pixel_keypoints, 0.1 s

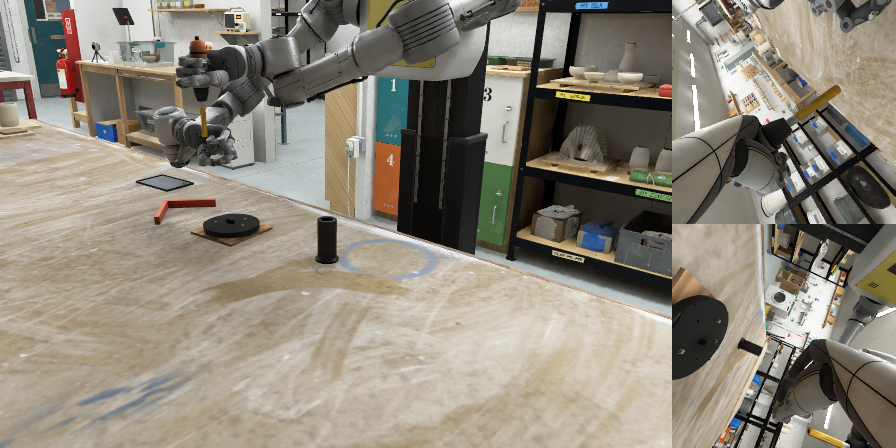R -261 -133 1179, 16 53 -83, 99 -13 11, 0, tips 19 46 122, 20 57 123, 7 48 68, -11 46 61. L -284 -265 1012, -34 39 -86, 94 8 -33, 0, tips 22 -64 115, 22 -41 73, 6 -40 72, -10 -37 66. Base. Camera 457, 1 -94 -35

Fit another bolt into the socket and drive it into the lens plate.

R382377508378412509387410509t501506497i501496497m500500500r500500500 L380271501350285502341285502t502493495i500491488m500490491r499492494 B500500500
